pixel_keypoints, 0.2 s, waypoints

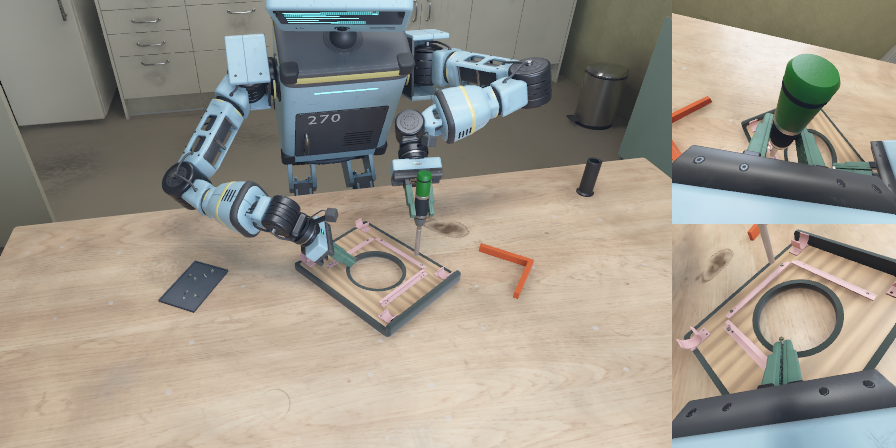R 30 86 1280, 73 50 46, 10 59 -80, 2. L 192 -29 1196, 9 94 -32, -100 7 -7, 31. Base. Camera 876, -1 -80 -60

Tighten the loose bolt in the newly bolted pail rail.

R474516501511551499512557504 L583415495586489495594487493 B500500500
